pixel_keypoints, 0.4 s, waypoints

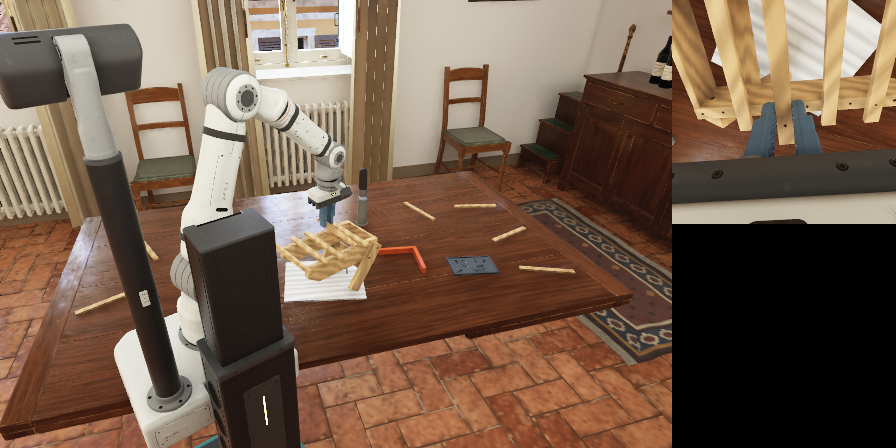R -28 -7 1347, -5 83 56, -77 32 -55, 15. Base. Camera 874, 0 -86 -50

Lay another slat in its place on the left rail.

R490451506492500504486505508
